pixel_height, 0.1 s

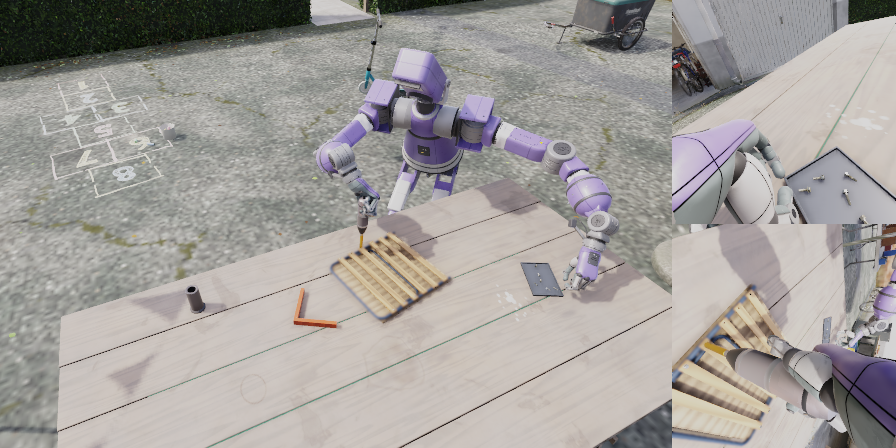R 82 875 1049, -9 63 -77, 91 36 19, 0, tips 70 93 79, 21 39 85, 5 39 74, -12 43 47. L 728 1032 914, -30 95 6, 21 1 98, 4, tips 18 -33 106, 18 -61 108, 7 -44 74, -10 -40 66. Base. Camera 1063, -1 64 76, 100 1 0

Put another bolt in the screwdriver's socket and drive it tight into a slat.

R364220189500500500500t495502502i500499495m500501494r499503499 L564283031500500500499t500500500i500500500m500500500r500500500 B500500500
